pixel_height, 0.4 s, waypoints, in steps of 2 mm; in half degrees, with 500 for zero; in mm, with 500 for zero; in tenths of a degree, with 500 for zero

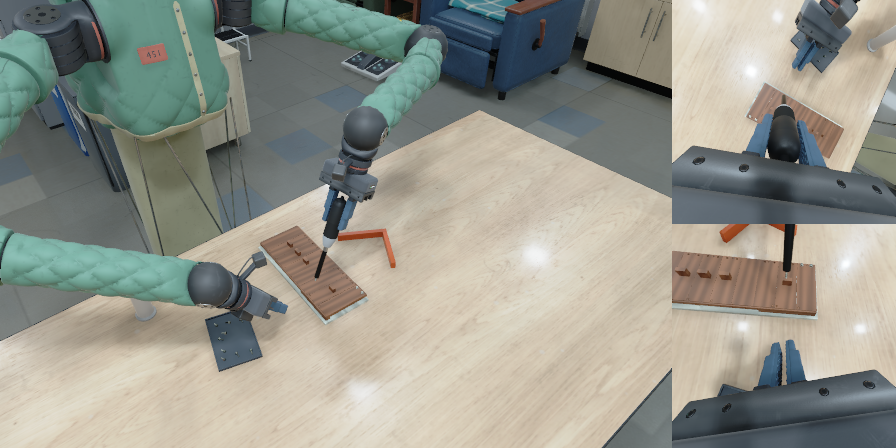R -147 875 747, 54 75 37, 73 -21 -65, 7. L -19 708 845, -31 92 -24, -78 -10 62, 32. Base. Camera 1693, -2 65 76, 100 2 0

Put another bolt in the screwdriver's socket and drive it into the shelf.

R267316409454467499501 L343218492527452490468 B500500500
